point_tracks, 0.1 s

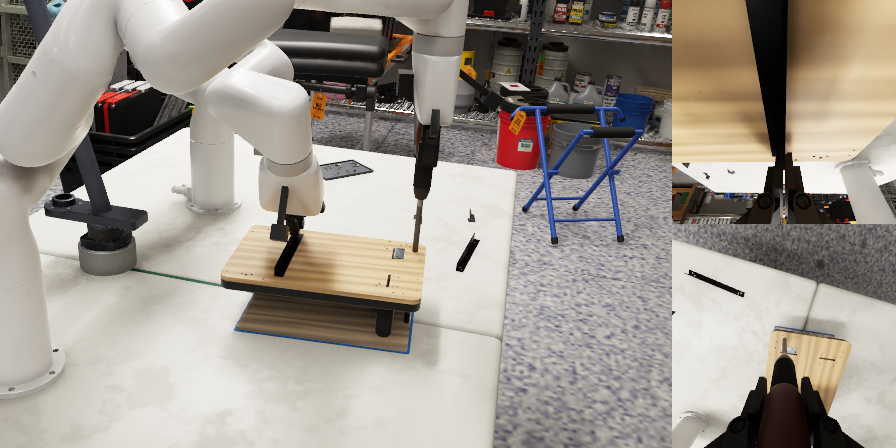R 144 -121 1109, -5 91 41, 0 41 -91, 34. L -70 -7 1194, 2 62 78, -99 -12 12, 1. Camera 610, 5 -91 -40
0: (434.0, 70.7, 1.060)
1: (423.8, 141.2, 1.134)
2: (427.8, 151.9, 1.085)
10: (289.2, 171.4, 1.100)
11: (288.0, 218.4, 1.196)
12: (300.2, 219.9, 1.193)

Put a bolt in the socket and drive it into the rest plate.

0: (434.2, 70.7, 1.060)
1: (424.8, 144.6, 1.118)
2: (426.2, 148.5, 1.100)
10: (288.9, 171.5, 1.100)
11: (287.8, 218.5, 1.196)
12: (299.3, 220.0, 1.193)
